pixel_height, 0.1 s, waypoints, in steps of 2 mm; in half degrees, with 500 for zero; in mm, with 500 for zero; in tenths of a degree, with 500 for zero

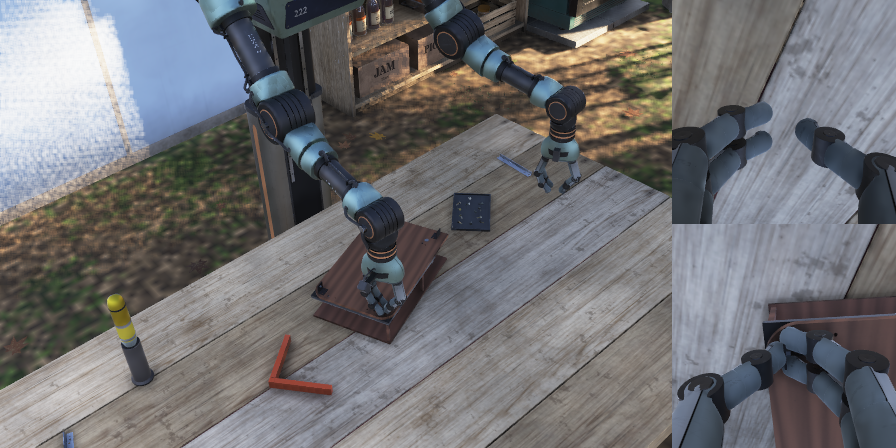R 11 1158 1147, 0 100 0, -86 0 51, 0, tips 0 -5 145, 12 5 146, -12 6 146. L 455 1180 1554, 0 100 0, 88 0 -47, 16, tips 0 17 145, 12 -16 147, -12 -16 146. Base. Camera 2012, -5 63 78, 100 8 0

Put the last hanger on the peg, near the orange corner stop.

R384305427500499500500t500499500i500501500m500501500 L555185416500500500501t500501501i500500500m500500501 B500500500
